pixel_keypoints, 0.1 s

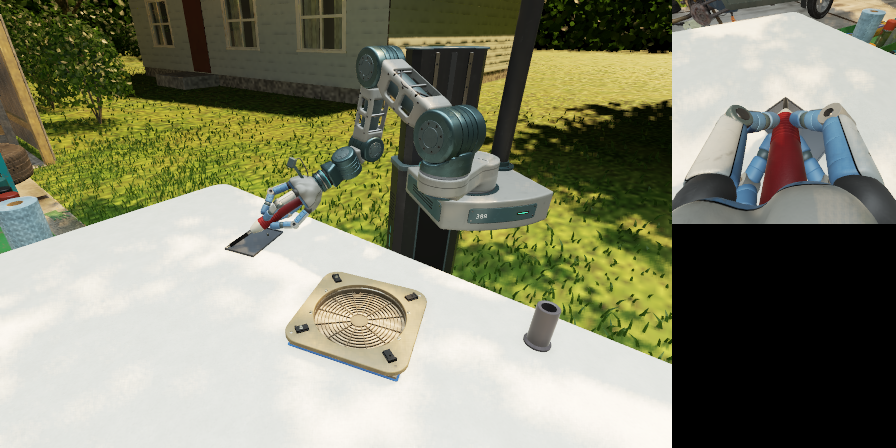R -181 -18 993, -81 59 -5, 8 19 98, 27, tips 0 -21 157, 23 0 156, 0 25 156, -23 0 157. Base. Camera 523, 0 -88 -47

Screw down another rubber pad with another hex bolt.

R469451499433487507435490493t501520490i461501473m504461472r537501476 B500500500
